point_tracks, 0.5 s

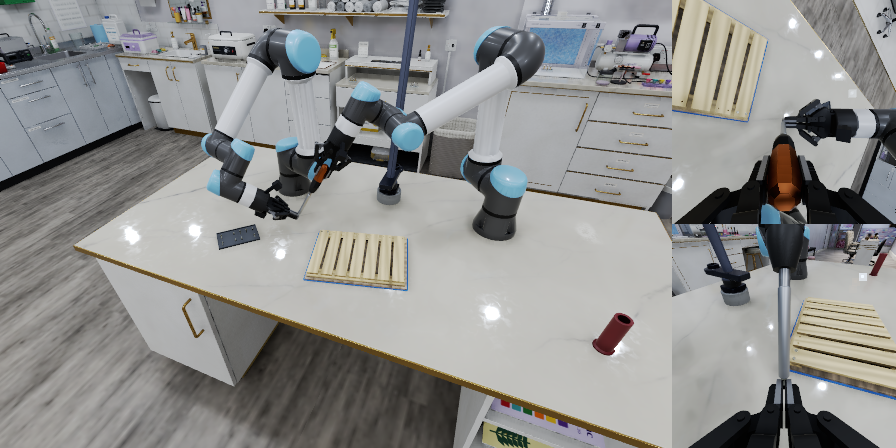R -157 -35 1231, 84 36 40, 12 59 -80, 2. L -41 -178 1140, -48 74 48, -87 -32 -37, 29. Camera 805, -3 -80 -60
0: (259.7, 200.0, 1.183)
1: (290.9, 211.4, 1.239)
2: (291.0, 214.9, 1.222)
10: (340.1, 137.8, 1.083)
11: (315.8, 166.2, 1.131)
12: (328.9, 171.8, 1.150)

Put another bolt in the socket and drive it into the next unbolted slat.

0: (262.0, 195.3, 1.172)
1: (291.9, 209.3, 1.233)
2: (292.1, 212.6, 1.217)
10: (340.1, 138.2, 1.084)
11: (318.2, 167.4, 1.135)
12: (326.2, 171.0, 1.146)
